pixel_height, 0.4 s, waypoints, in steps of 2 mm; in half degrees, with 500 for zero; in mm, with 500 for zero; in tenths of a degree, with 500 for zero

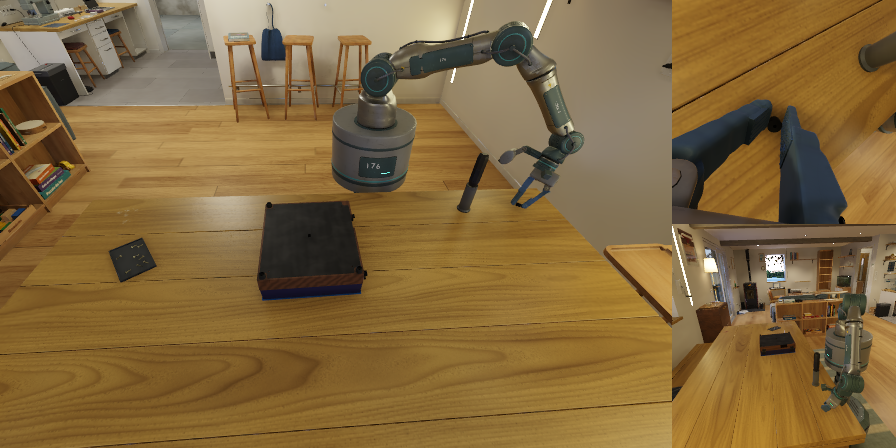R 681 683 899, -41 88 -23, -71 -15 69, 17. Base. Camera 1467, 1 67 75, 100 -2 0

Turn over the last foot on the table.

R516201393472498520495 B500500500
